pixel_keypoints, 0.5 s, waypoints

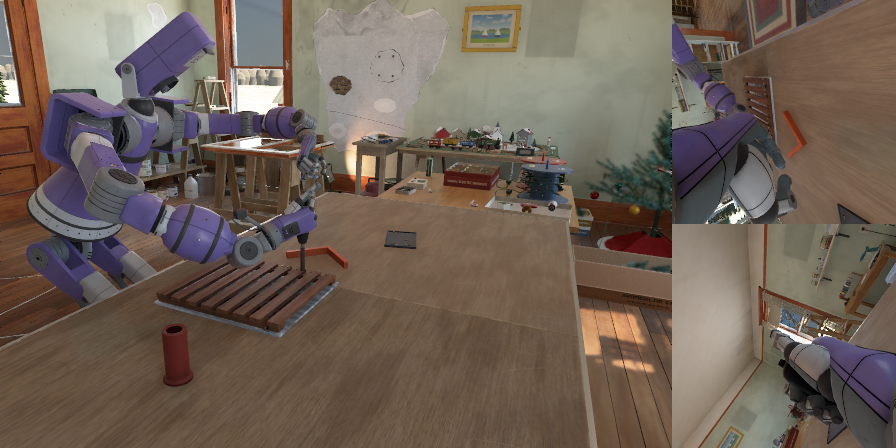R -73 -67 1161, 17 -59 79, 97 -5 -24, 0, tips 67 95 79, 21 35 77, 6 29 63, -11 27 59. L -42 -152 1489, 70 69 -18, 63 -49 60, 3, tips 17 -34 107, 18 -60 108, 6 -44 74, -10 -40 66. Base. Camera 1237, 2 -96 -29

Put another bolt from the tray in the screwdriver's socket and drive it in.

R459502500466459500474458500t497501500i500500496m500502498r500501498 L460391500487427498485429502t501499500i500500500m500500500r500500499 B500500500
